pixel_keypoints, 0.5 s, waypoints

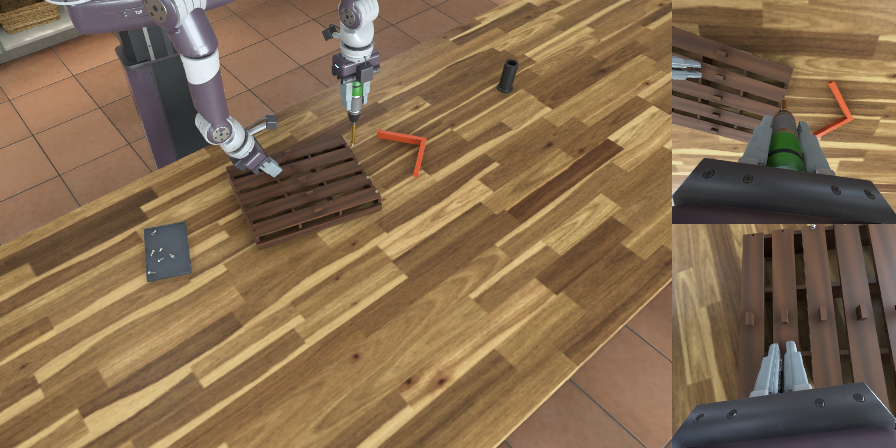R -152 -135 1350, 46 32 83, 51 67 -54, 9. L 42 -287 1291, -1 64 77, 86 -39 33, 33. Base. Camera 1022, 1 -63 -77

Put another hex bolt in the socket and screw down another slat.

R407382500433408502439422499 L518252505520316501512320509 B500500500
